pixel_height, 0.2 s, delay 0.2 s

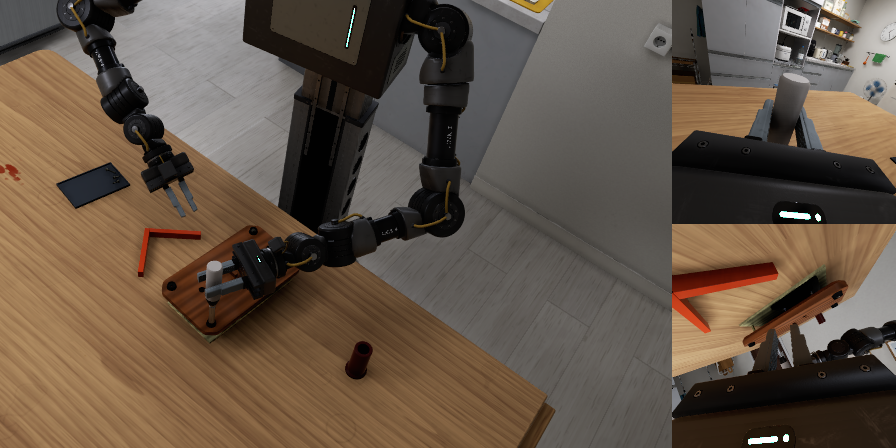R -152 1147 1042, 57 54 -62, 82 -26 52, 19. L -72 1042 759, -88 4 -48, -48 0 88, 30. Base. Camera 1250, 13 73 67, 99 -17 0

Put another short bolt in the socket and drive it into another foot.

R162202080510484481495 L206285202501500500470 B500500500
